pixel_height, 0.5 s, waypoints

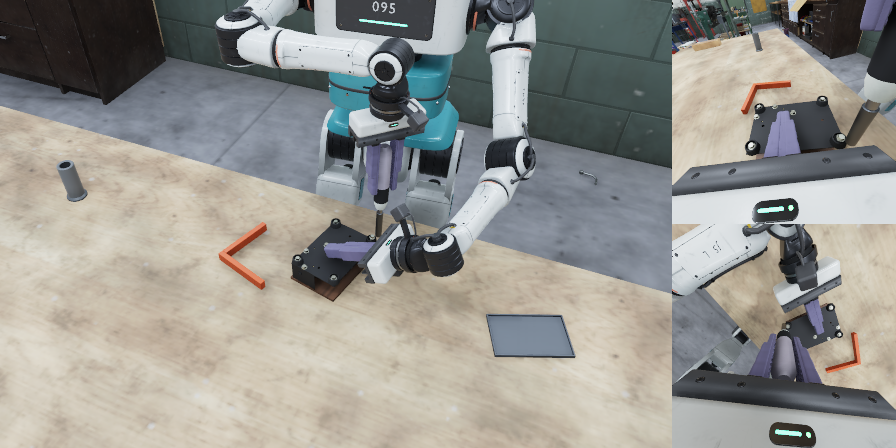R 85 711 867, -1 100 1, -93 -1 -37, 30. L -12 852 827, -75 45 48, 54 1 84, 0. Base. Camera 918, 0 68 73, 100 1 0

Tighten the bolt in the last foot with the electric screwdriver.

R378184206500500500471 L333252058500500497500 B500500500
